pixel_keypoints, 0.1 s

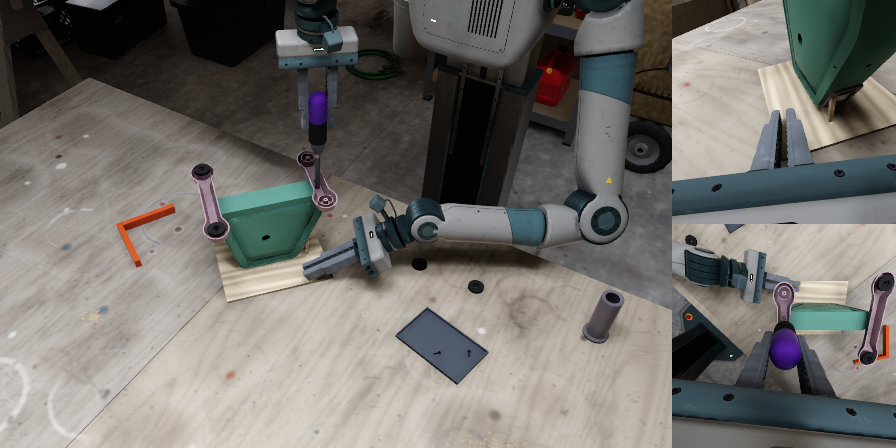R -34 -186 1098, -2 72 70, -99 10 -13, 33. L -53 96 1267, -88 40 24, -11 -69 71, 8. Base. Camera 976, 0 -72 -70

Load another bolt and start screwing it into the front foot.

R478257500492345500468349501 L524546513475573519477591516 B500500500
